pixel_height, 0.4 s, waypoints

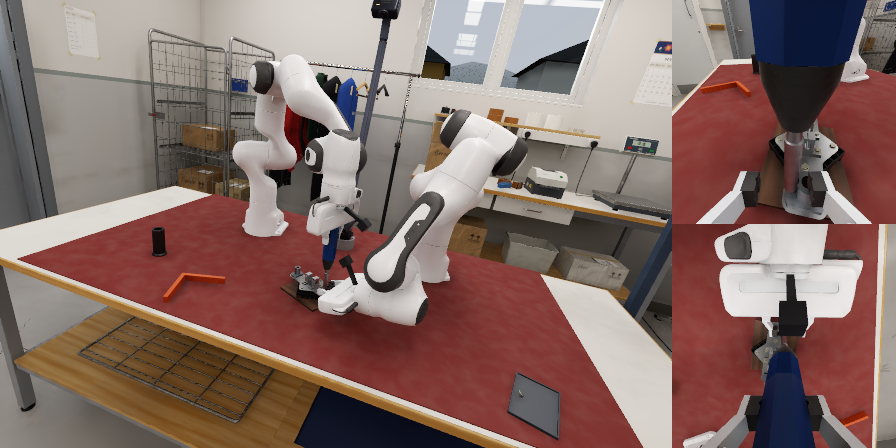R 35 351 835, 0 100 0, -55 0 -84, 34. L 44 503 821, -81 21 54, 56 0 83, 40. Camera 576, 5 35 94, 99 -13 0

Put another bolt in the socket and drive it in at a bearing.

R330237224500500500490 L327287071500500500499
